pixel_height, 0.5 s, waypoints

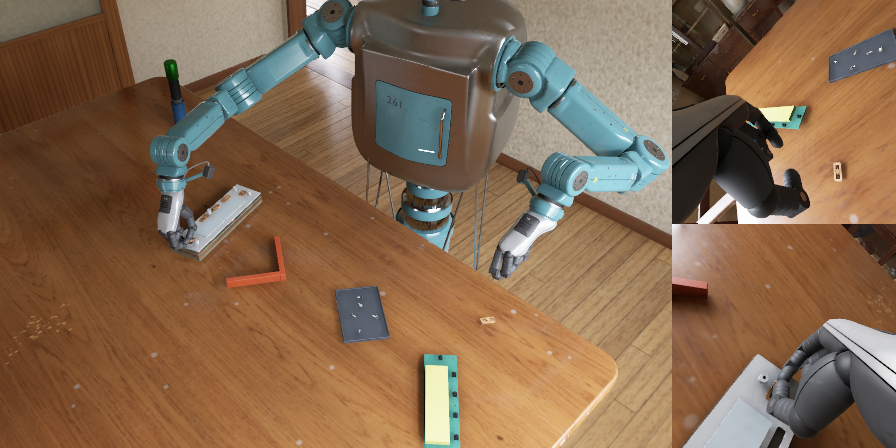R -356 1014 1145, 27 95 15, -43 26 -87, 0, tips 18 38 106, 19 51 107, 6 45 63. L 330 903 921, 0 100 0, 73 0 68, 18, tips 17 -24 107, 17 -70 107, 6 -44 74. Base. Camera 1044, -1 64 77, 100 1 0

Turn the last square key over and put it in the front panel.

R188242027500500500501t500503499i501495496m500500500 L507271142t500500500i500500500m500500500 B500500500
